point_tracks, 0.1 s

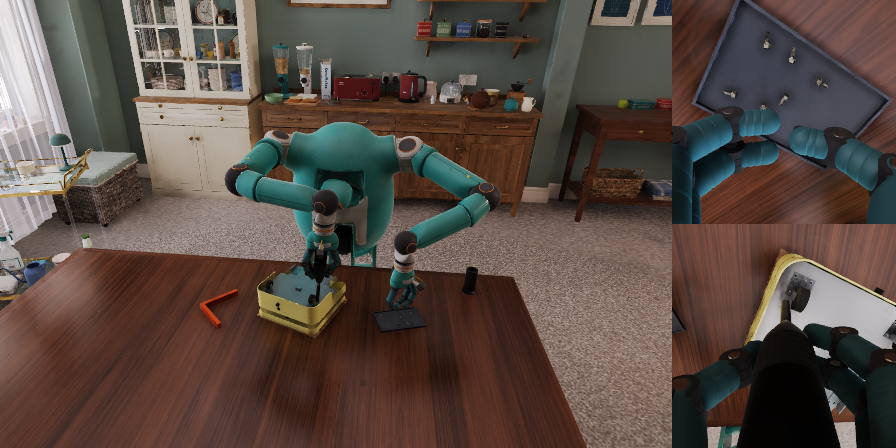R -46 143 1304, -8 85 52, -100 -7 -3, 22, tips 0 -20 145, 12 21 147, -12 17 146. L 203 264 1409, -1 89 46, -76 29 -58, 6, tips 0 12 129, 12 -11 131, -12 -11 131. Base. Camera 922, 1 -89 -46
0: (321.7, 237.5, 1.243)
1: (326.3, 272.1, 1.305)
2: (312.1, 271.1, 1.304)
3: (0.000, -0.020, 0.145)
4: (0.012, 0.021, 0.147)
5: (-0.012, 0.017, 0.146)
10: (402.0, 274.4, 1.354)
11: (396.1, 307.5, 1.401)
12: (401.5, 304.4, 1.416)
13: (0.000, 0.012, 0.129)
14: (0.012, -0.011, 0.131)
15: (-0.012, -0.011, 0.131)
base: (0.000, 0.000, 0.000)

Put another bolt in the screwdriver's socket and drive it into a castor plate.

0: (321.2, 236.9, 1.241)
1: (323.4, 271.5, 1.304)
2: (314.1, 270.8, 1.303)
3: (0.000, 0.010, 0.130)
4: (0.012, -0.007, 0.133)
5: (-0.012, -0.003, 0.137)
10: (402.0, 274.3, 1.354)
11: (396.1, 307.5, 1.401)
12: (401.5, 304.3, 1.416)
13: (0.000, 0.011, 0.130)
